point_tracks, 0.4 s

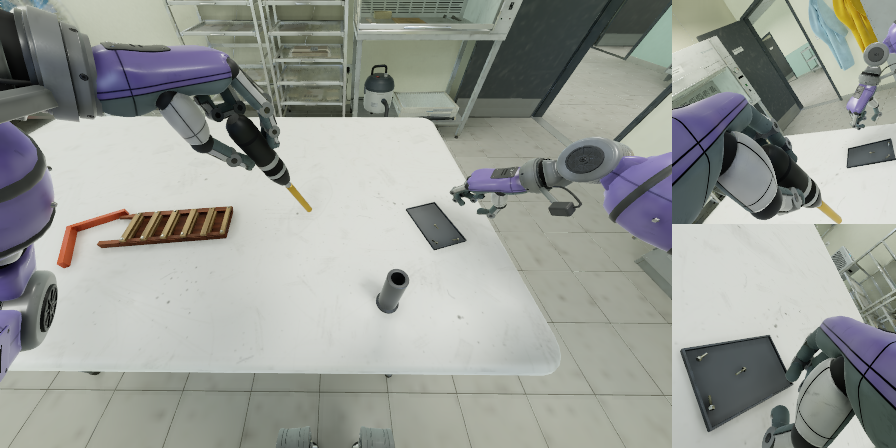R 327 -37 550, 8 52 85, -79 -49 37, 17, tips 17 25 107, 17 69 108, 6 44 74, -10 40 66. L -95 -94 271, 36 38 85, -65 76 -6, 22, tips 15 -25 125, 24 -62 125, 6 -61 126, -10 -43 56. Base. Head 0 50. Camera 1237, 0 -64 -77
0: (494.0, 173.4, 0.448)
1: (475.9, 211.5, 0.543)
2: (460.8, 204.6, 0.556)
3: (0.017, 0.025, 0.107)
4: (0.017, 0.069, 0.108)
5: (0.006, 0.044, 0.074)
6: (-0.010, 0.040, 0.066)
10: (152.3, 37.4, 0.169)
11: (245.3, 157.8, 0.270)
12: (268.4, 132.3, 0.273)
13: (0.015, -0.025, 0.125)
14: (0.024, -0.062, 0.125)
15: (0.006, -0.061, 0.126)
16: (-0.010, -0.043, 0.056)
base: (0.000, 0.000, 0.000)
head: (0.000, 0.873)

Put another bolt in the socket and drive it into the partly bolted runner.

0: (487.8, 176.5, 0.448)
1: (470.4, 213.6, 0.544)
2: (454.4, 209.9, 0.552)
3: (0.017, 0.024, 0.107)
5: (0.006, 0.044, 0.073)
6: (-0.010, 0.041, 0.066)
10: (151.4, 36.3, 0.168)
11: (249.2, 152.8, 0.270)
12: (264.1, 136.4, 0.271)
13: (0.017, -0.047, 0.118)
14: (0.022, -0.053, 0.122)
15: (0.006, -0.049, 0.120)
